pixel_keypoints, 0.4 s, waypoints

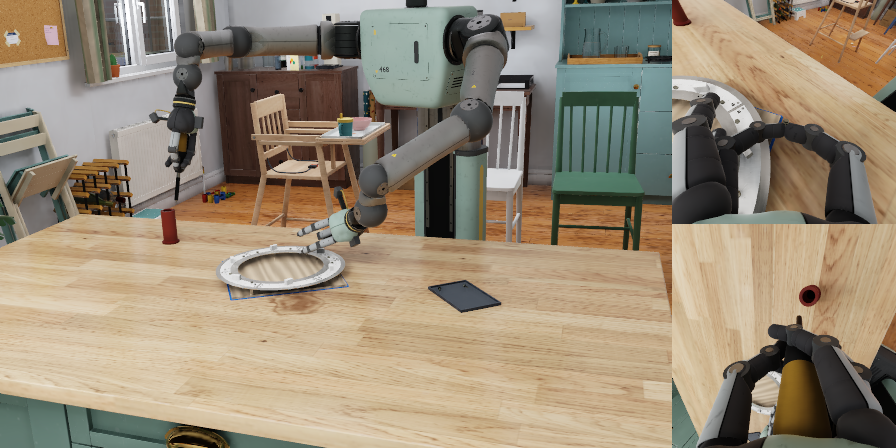R -423 -159 1993, -13 99 4, 19 -2 98, 21, tips 0 -2 143, 23 -7 141, 0 37 147, -23 -10 140. L -12 31 1909, -39 26 88, 88 -17 44, 0, tips 0 9 129, 23 -78 145, 0 -5 130, -23 -78 145. Base. Camera 622, -4 -96 -28

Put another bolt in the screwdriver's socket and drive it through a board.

R347341500339409503343409496t500517489i500499500m500472493r500500500 L513498500498516500491518500t500497498i500500500m500506497r500500500 B499501621
